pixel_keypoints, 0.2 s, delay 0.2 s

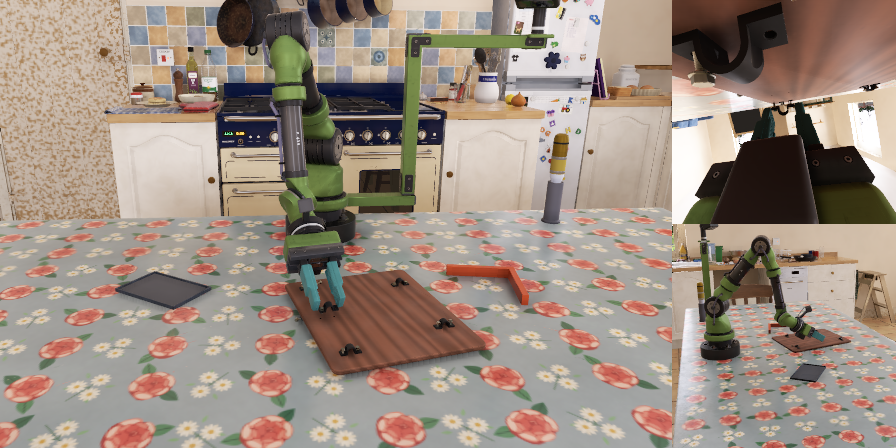R -14 122 894, 26 75 -60, 95 -9 30, 31. Camera 433, 1 -95 -31

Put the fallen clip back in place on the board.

R473531504477618506502613503
